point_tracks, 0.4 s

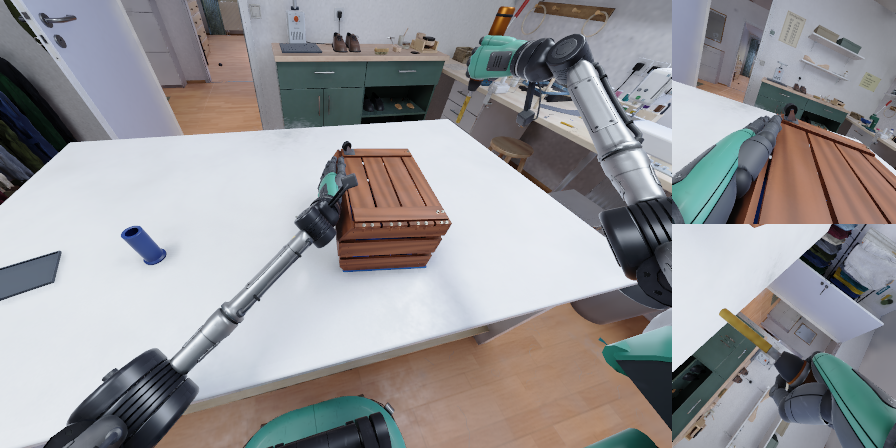R 364 -409 573, 27 -62 74, -96 -12 25, 0, tips 34 64 102, 20 39 66, 6 38 66, -9 34 62, -22 32 59. L 53 -97 592, 69 -6 72, 49 77 -40, 29, tips 50 -105 75, 26 -144 96, 4 -153 102, -18 -145 98, -40 -123 85. Base. Head -14 37. Camera 1243, 4 -67 -74
0: (488.3, 68.3, 0.485)
1: (481.5, 63.0, 0.571)
2: (472.8, 63.5, 0.576)
3: (0.034, 0.064, 0.102)
4: (0.020, 0.039, 0.066)
5: (0.006, 0.038, 0.066)
6: (-0.009, 0.034, 0.062)
7: (-0.022, 0.032, 0.059)
10: (321.6, 183.5, 0.505)
11: (359.9, 193.0, 0.582)
12: (350.1, 179.9, 0.602)
13: (0.050, -0.105, 0.075)
14: (0.026, -0.144, 0.096)
15: (0.004, -0.153, 0.102)
16: (-0.018, -0.145, 0.098)
17: (-0.040, -0.123, 0.085)
base: (0.000, 0.000, 0.000)
head: (-0.240, 0.652)

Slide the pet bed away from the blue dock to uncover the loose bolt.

0: (488.8, 67.9, 0.484)
1: (481.7, 63.0, 0.571)
2: (473.0, 63.5, 0.576)
3: (0.034, 0.065, 0.102)
4: (0.021, 0.047, 0.057)
5: (0.005, 0.048, 0.058)
6: (-0.011, 0.044, 0.055)
7: (-0.021, 0.040, 0.049)
10: (327.9, 184.7, 0.509)
11: (364.8, 193.5, 0.586)
12: (354.9, 180.6, 0.605)
13: (0.052, -0.105, 0.074)
14: (0.026, -0.143, 0.097)
16: (-0.017, -0.144, 0.097)
